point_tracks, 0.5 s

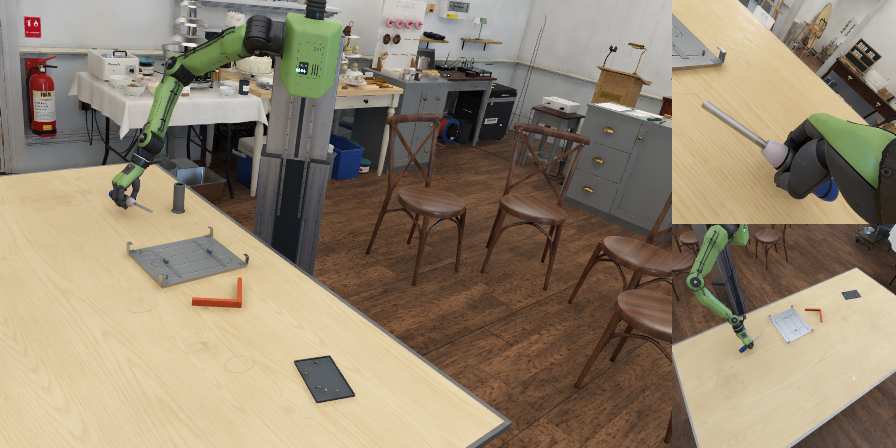R -703 -66 2007, -16 88 44, -59 27 -76, 5, tips 15 37 122, 23 58 124, 6 56 124, -10 43 56. Base. Camera 1657, 15 -90 -40
0: (126.4, 170.6, 1.954)
1: (129.3, 202.5, 2.016)
2: (122.9, 204.3, 1.997)
3: (0.015, 0.037, 0.122)
4: (0.023, 0.058, 0.124)
5: (0.006, 0.056, 0.124)
6: (-0.010, 0.043, 0.056)
base: (0.000, 0.000, 0.000)

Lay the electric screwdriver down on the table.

0: (126.7, 173.1, 1.955)
1: (128.4, 204.8, 2.017)
2: (123.2, 206.3, 2.002)
3: (0.017, 0.058, 0.114)
4: (0.022, 0.047, 0.120)
5: (0.005, 0.049, 0.120)
